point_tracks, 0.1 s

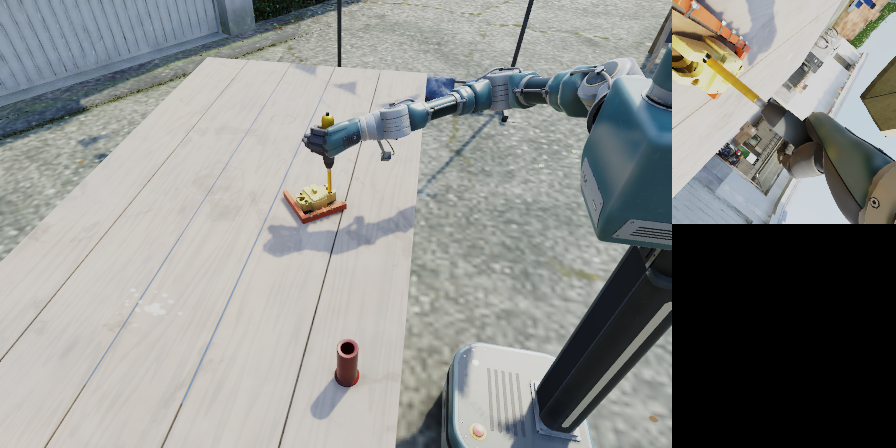R -71 -217 1089, -84 -28 46, -50 71 -49, 0, tips 13 46 122, 17 53 124, 6 41 74, -10 39 71, -22 38 69. Base. Camera 1538, -1 -73 -69
0: (347.5, 146.6, 1.034)
1: (308.9, 134.8, 1.094)
2: (304.7, 139.6, 1.084)
3: (0.013, 0.046, 0.122)
4: (0.017, 0.053, 0.124)
5: (0.006, 0.041, 0.074)
6: (-0.010, 0.039, 0.071)
7: (-0.022, 0.038, 0.069)
base: (0.000, 0.000, 0.000)

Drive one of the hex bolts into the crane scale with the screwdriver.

0: (347.9, 146.8, 1.034)
1: (309.3, 135.2, 1.094)
2: (305.0, 140.1, 1.084)
3: (0.019, 0.073, 0.107)
4: (0.023, 0.025, 0.108)
5: (0.006, 0.042, 0.070)
6: (-0.010, 0.040, 0.067)
7: (-0.021, 0.039, 0.060)
